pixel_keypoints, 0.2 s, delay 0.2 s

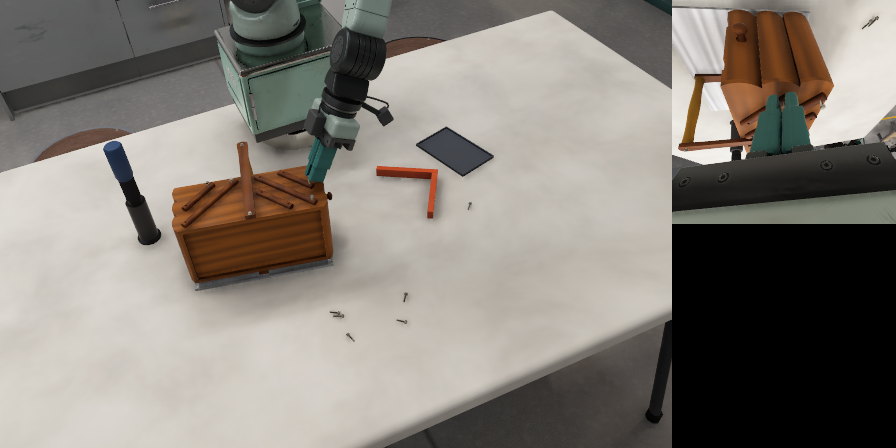R -36 -92 1146, -32 82 48, 42 58 -70, 6. Camera 920, -8 -71 -70

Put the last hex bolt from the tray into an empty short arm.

R500335502476420500481430504
